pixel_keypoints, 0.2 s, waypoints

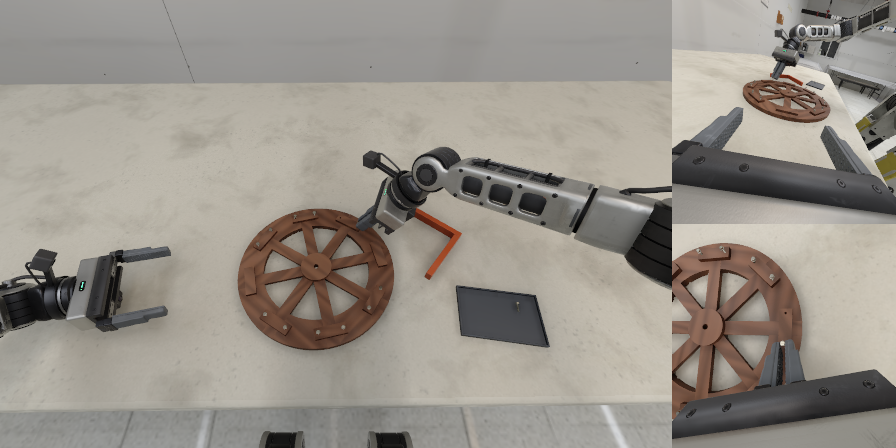R 59 -3 643, -48 40 78, 31 -75 58, 6. L -308 98 531, 96 -15 25, 27 77 -58, 109. Base. Head 0 53. Camera 548, 0 -60 -80

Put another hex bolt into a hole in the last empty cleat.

R563455498525501502528490496 L246603500 B500500500 E500500
